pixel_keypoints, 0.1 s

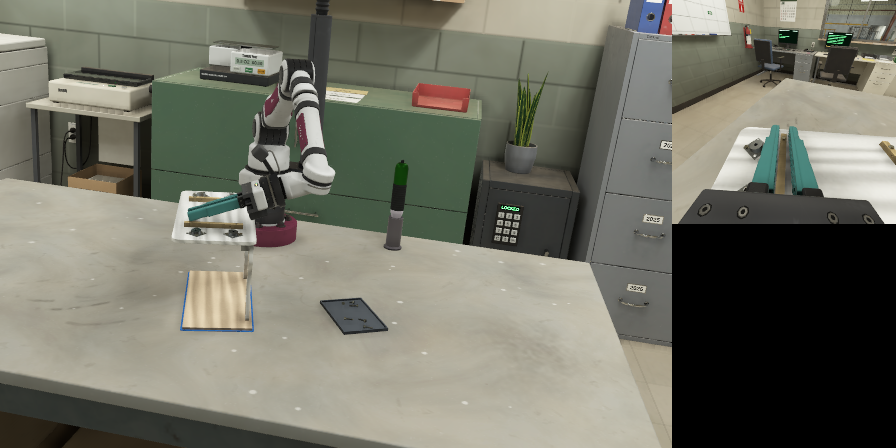R -269 -20 1401, -96 28 -6, -15 -30 94, 13. Camera 669, 9 -94 -32

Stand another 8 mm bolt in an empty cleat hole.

R423445497362474497362468497
